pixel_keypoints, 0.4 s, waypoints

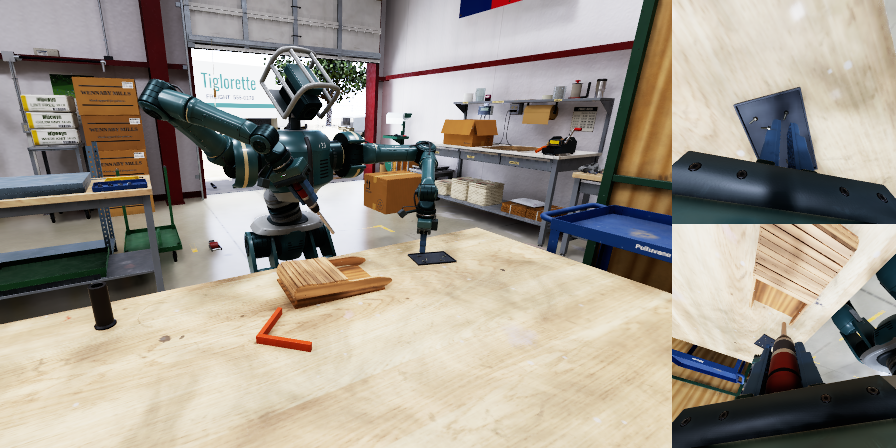R -79 -73 1017, 50 70 51, -80 16 57, 30. L 318 90 1298, -1 95 30, 27 -28 92, 11. Base. Camera 512, 1 -95 -30

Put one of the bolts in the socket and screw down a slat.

R448412500474459508469462492 L588489501585533504585539497 B500500500
